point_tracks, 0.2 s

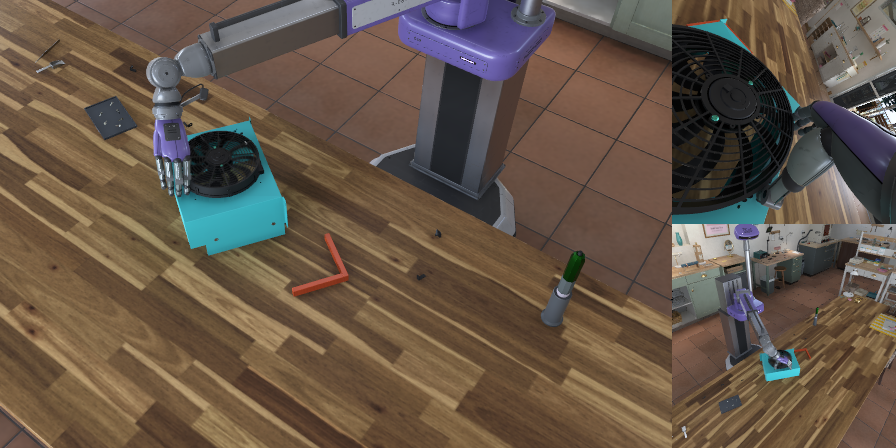R -359 -117 1638, -16 64 75, 29 76 -58, 93, tips 15 -10 121, 21 107 117, 4 105 122, -12 103 119, -28 100 99. Base. Camera 1344, 0 -63 -77
0: (178.4, 133.7, 1.548)
1: (174.6, 154.8, 1.671)
2: (182.9, 190.0, 1.605)
3: (0.015, -0.010, 0.121)
4: (0.021, 0.107, 0.117)
5: (0.004, 0.105, 0.122)
6: (-0.012, 0.103, 0.119)
7: (-0.028, 0.100, 0.099)
base: (0.000, 0.000, 0.000)

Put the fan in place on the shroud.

0: (178.4, 134.7, 1.551)
1: (174.9, 156.6, 1.672)
2: (182.5, 189.8, 1.610)
3: (0.015, -0.005, 0.122)
4: (0.021, 0.096, 0.121)
6: (-0.012, 0.104, 0.119)
